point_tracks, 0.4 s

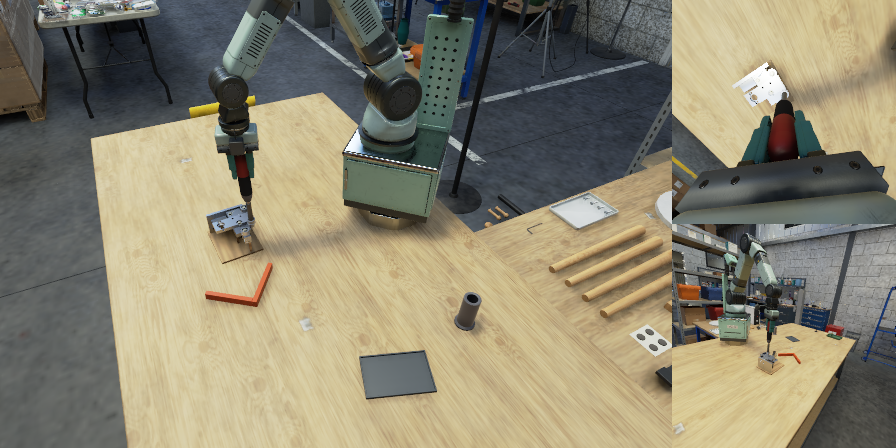R -232 -130 1066, -1 74 68, 99 -10 12, 31. Camera 841, 1 -75 -66
0: (234.7, 128.3, 0.984)
1: (231.6, 171.8, 1.063)
2: (252.4, 170.1, 1.068)

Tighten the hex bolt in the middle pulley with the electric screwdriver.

0: (235.3, 130.2, 0.988)
1: (238.3, 172.8, 1.068)
2: (246.4, 172.2, 1.070)
